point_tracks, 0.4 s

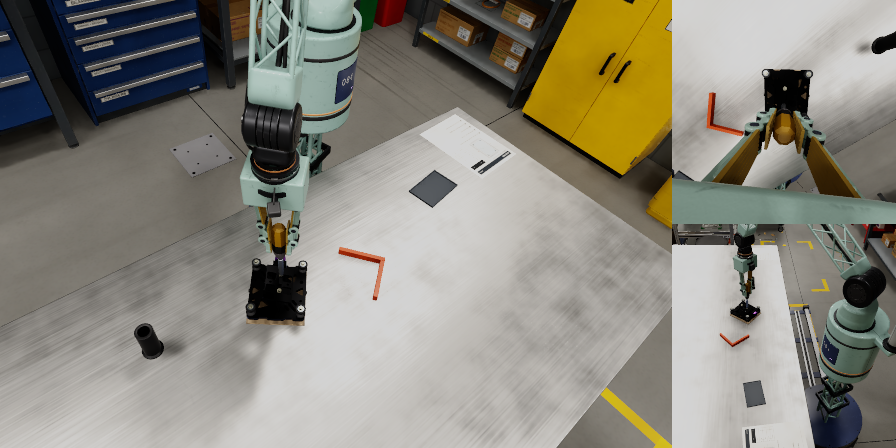R -129 42 1008, -7 62 78, -99 -13 1, 32. Base. Camera 1011, 9 -64 -76
0: (276.7, 207.4, 0.914)
1: (289.9, 243.1, 1.008)
2: (267.3, 240.2, 1.008)
base: (0.000, 0.000, 0.000)

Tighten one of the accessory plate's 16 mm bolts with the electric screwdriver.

0: (277.1, 208.4, 0.918)
1: (282.7, 242.7, 1.012)
2: (274.0, 241.6, 1.012)
